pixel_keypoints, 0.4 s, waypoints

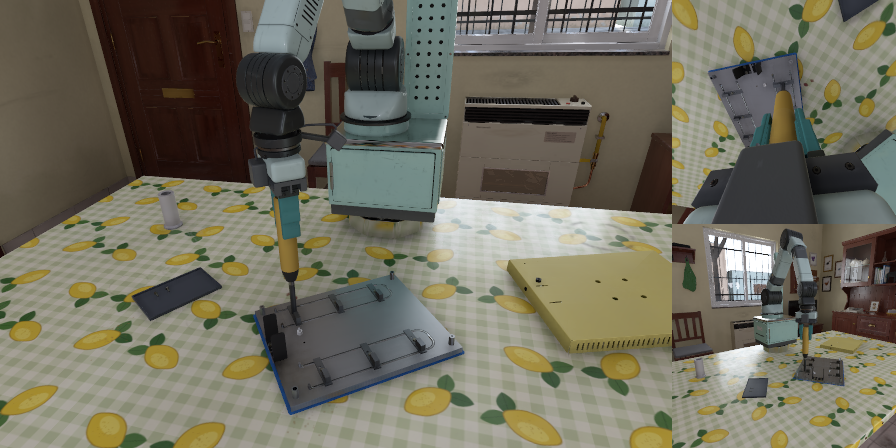R -78 1 706, 4 88 47, -37 -42 83, 32. Camera 1282, -4 -88 -46

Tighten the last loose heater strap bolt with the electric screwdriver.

R444397504453507523449499486
